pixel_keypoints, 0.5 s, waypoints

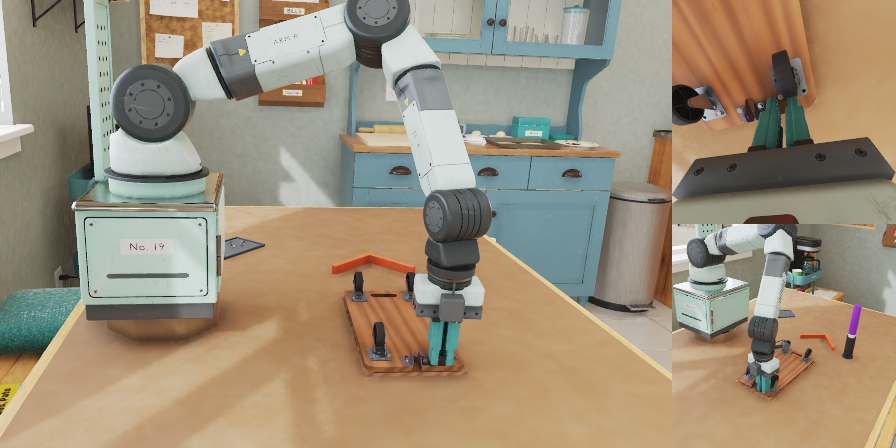R 159 198 921, -4 95 32, 100 4 1, 11. Camera 453, 4 -96 -26

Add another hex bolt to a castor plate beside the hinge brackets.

R612581497
